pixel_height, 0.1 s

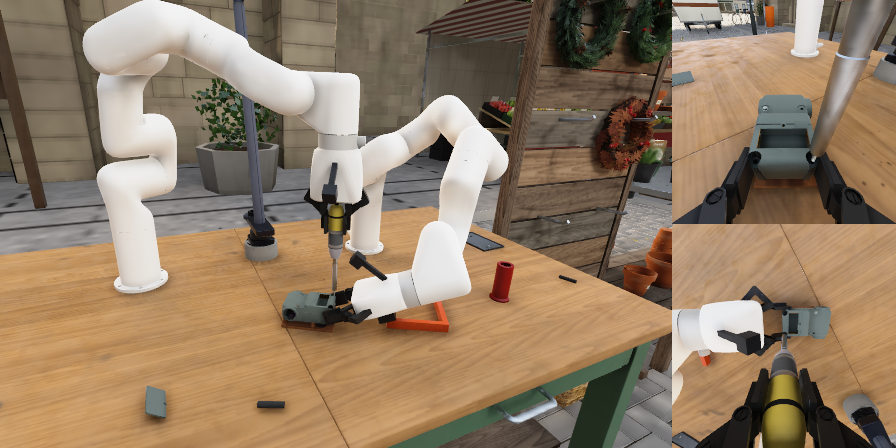R 7 247 720, 0 100 1, -99 0 14, 31. L 12 436 699, -92 37 13, 14 0 99, 61. Camera 480, 1 33 94, 100 -3 0

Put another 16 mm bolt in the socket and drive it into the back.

R335222228500500500469 L335306042500500500461
